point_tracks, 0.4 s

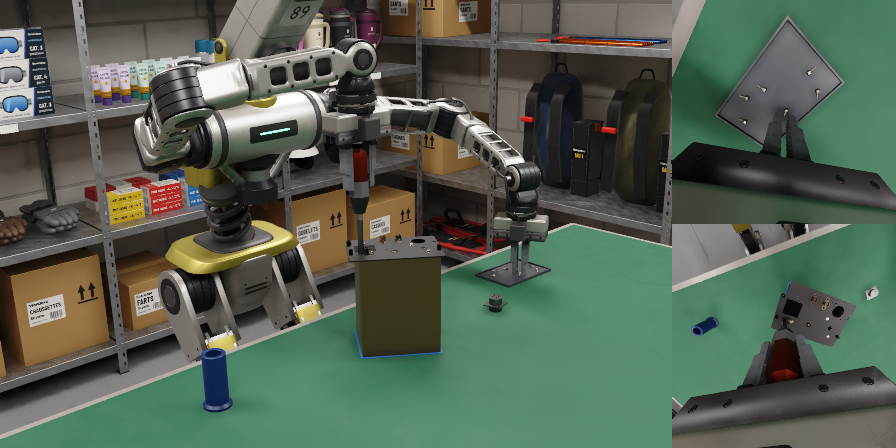R 39 -73 1377, 4 96 29, 81 -20 55, 33. L 406 99 1777, 4 95 30, 93 8 -36, 8. Base. Camera 1420, -4 -95 -30
0: (355.3, 110.6, 1.342)
1: (345.2, 183.0, 1.363)
2: (369.7, 177.6, 1.392)
10: (520.2, 215.6, 1.742)
11: (524.8, 268.1, 1.772)
12: (512.0, 266.9, 1.782)
base: (0.000, 0.000, 0.000)

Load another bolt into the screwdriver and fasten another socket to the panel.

0: (355.8, 102.8, 1.338)
1: (347.6, 174.9, 1.361)
2: (367.4, 170.8, 1.385)
10: (520.2, 219.9, 1.743)
11: (525.1, 272.3, 1.774)
12: (511.8, 271.0, 1.784)
